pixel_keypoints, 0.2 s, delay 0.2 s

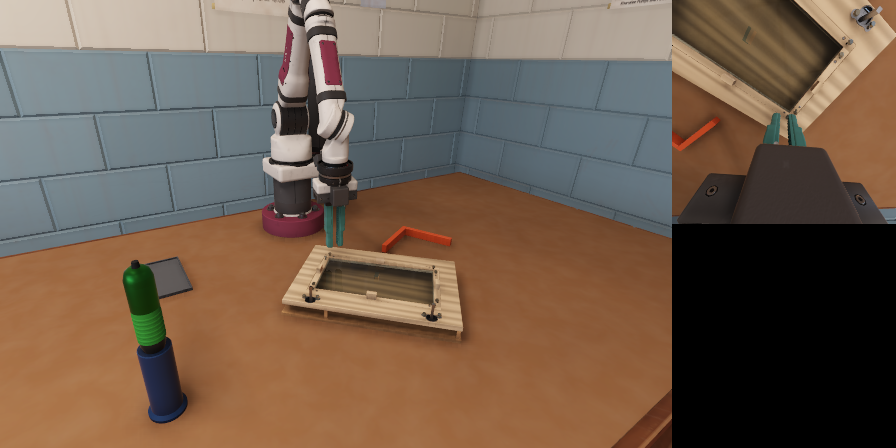R -3 35 787, -1 88 47, -96 13 -26, 11. Camera 426, 2 -91 -40

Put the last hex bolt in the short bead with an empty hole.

R497453510497532496484529508
